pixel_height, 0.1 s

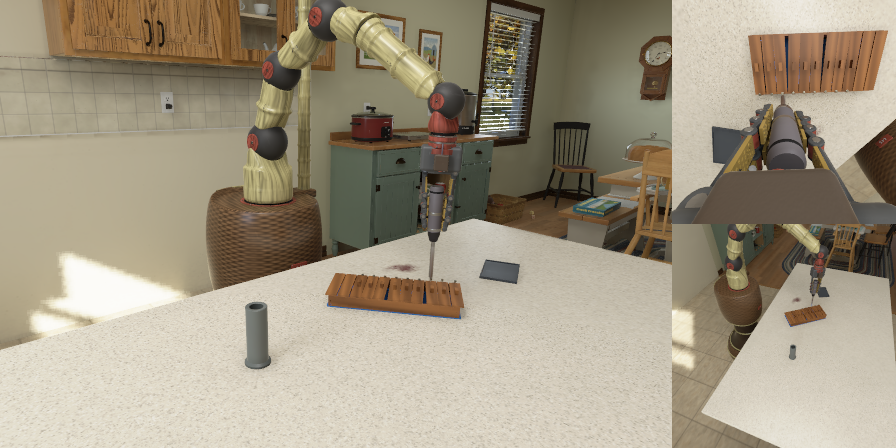R 243 289 1091, -1 100 3, -98 -2 17, 32. Base. Camera 474, 0 27 96, 100 -2 0

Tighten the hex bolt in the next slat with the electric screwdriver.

R434217189500500500468
